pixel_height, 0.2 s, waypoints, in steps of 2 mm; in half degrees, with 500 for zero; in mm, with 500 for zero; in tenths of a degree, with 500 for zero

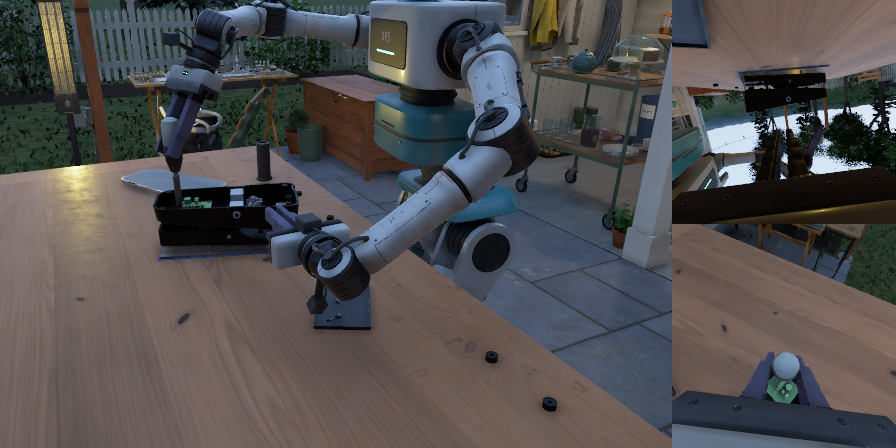R -335 294 1099, -36 87 -35, -69 0 72, 37. L -109 375 951, -46 0 89, -89 0 -46, 10. Base. Camera 1282, 0 38 92, 100 0 0

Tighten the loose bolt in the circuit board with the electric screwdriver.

R167152491500500500490 L274214453500500500501 B500500500
